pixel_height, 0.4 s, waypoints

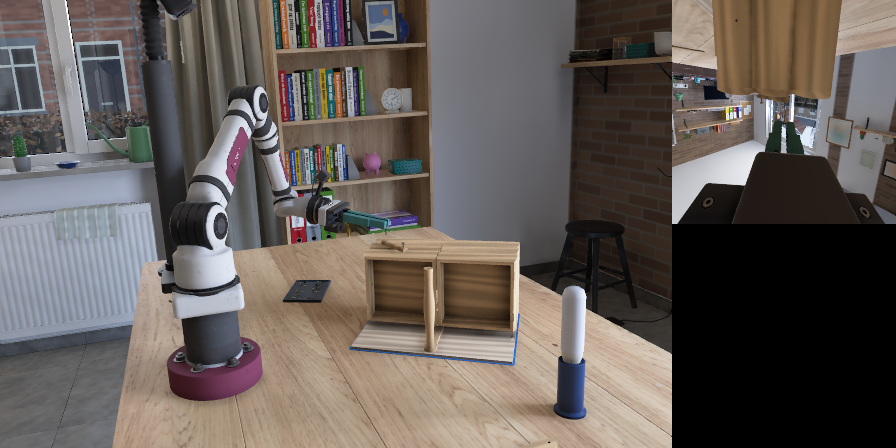R 83 308 1259, 89 14 -44, 45 -5 89, 6. Camera 523, -1 23 97, 100 6 0

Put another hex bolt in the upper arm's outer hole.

R381227205500501500494
